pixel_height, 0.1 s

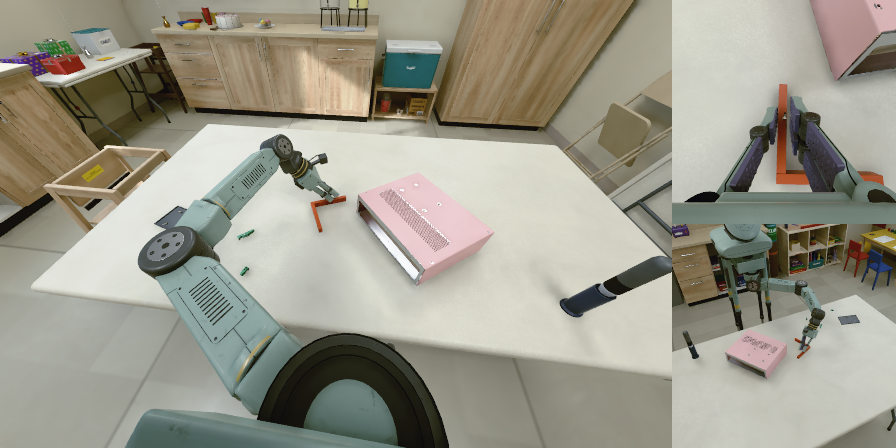R -19 523 602, 59 79 18, 29 -1 -96, 14. Base. Camera 573, 0 75 66, 100 0 0

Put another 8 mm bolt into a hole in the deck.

R328194046510502469500
